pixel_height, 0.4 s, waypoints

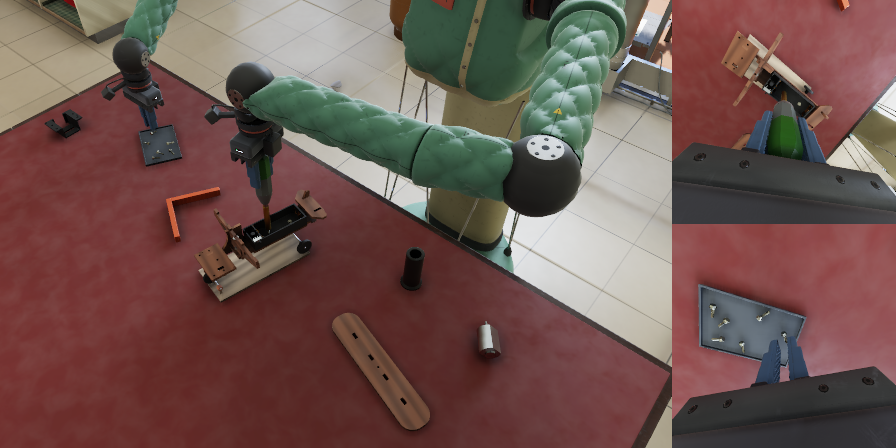R -506 1016 1285, 0 100 0, -77 0 64, 12. L -147 811 859, -1 100 -1, 48 1 88, 33. Camera 1057, 0 74 67, 100 0 0

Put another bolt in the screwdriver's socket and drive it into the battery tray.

R151127022500496500500 L261174248500500500487
